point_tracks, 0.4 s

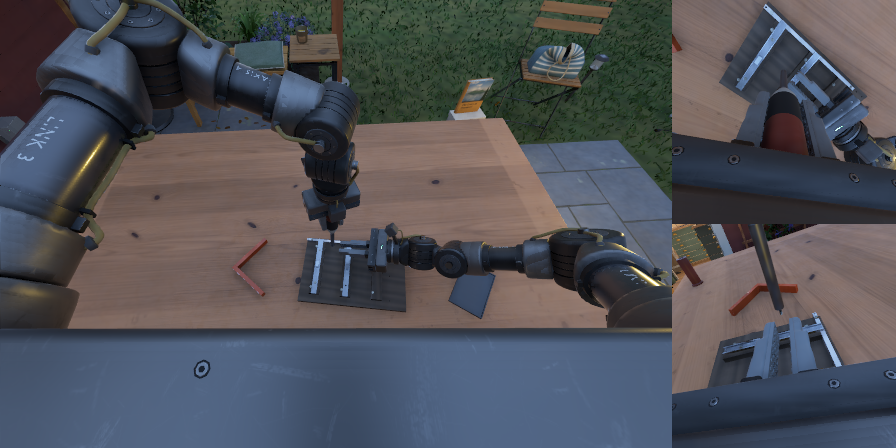R 23 68 727, -96 -4 26, 17 -85 50, 13. L -10 -4 614, 0 49 87, 94 -30 17, 31. Base. Head 0 60. Camera 763, 0 -50 -87
0: (386.4, 249.7, 0.696)
1: (342.3, 252.3, 0.719)
2: (344.0, 241.7, 0.736)
10: (330.1, 190.9, 0.510)
11: (340.9, 218.0, 0.619)
12: (320.6, 224.4, 0.610)
base: (0.000, 0.000, 0.000)
head: (-0.001, 1.048)

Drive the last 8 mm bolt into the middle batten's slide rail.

0: (396.2, 248.2, 0.679)
1: (350.6, 250.8, 0.702)
2: (352.2, 240.1, 0.719)
10: (334.6, 202.8, 0.507)
11: (340.5, 229.2, 0.614)
12: (328.4, 233.1, 0.609)
head: (0.001, 1.046)
